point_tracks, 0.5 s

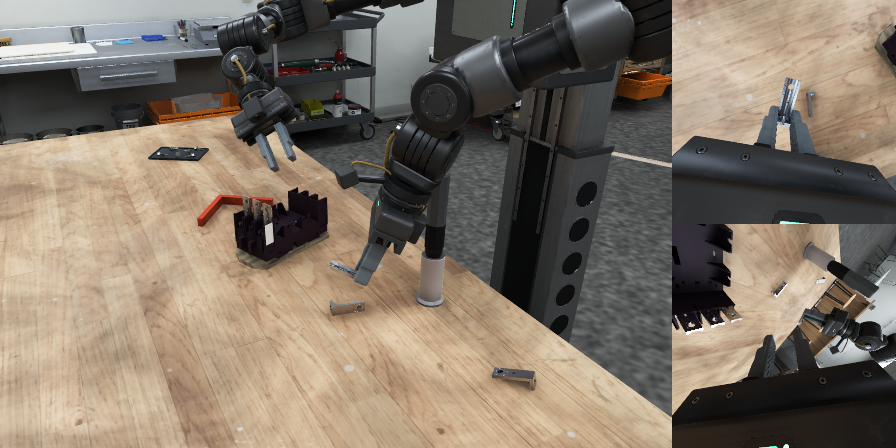R -97 -116 992, 37 85 -38, 84 -48 -24, 26. L 40 69 811, -38 82 43, 10 -43 90, 17. Base. Camera 540, -1 -90 -44
0: (258.9, 106.3, 1.038)
1: (269.9, 164.5, 0.998)
2: (291.2, 151.3, 0.987)
10: (398.0, 201.3, 0.759)
11: (363.5, 263.9, 0.828)
12: (362.1, 276.8, 0.795)
base: (0.000, 0.000, 0.000)

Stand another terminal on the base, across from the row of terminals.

0: (256.3, 124.5, 0.995)
1: (280.5, 180.8, 0.951)
2: (296.4, 162.3, 0.934)
10: (370.7, 158.6, 0.833)
11: (328.7, 216.0, 0.890)
12: (322.2, 217.0, 0.873)
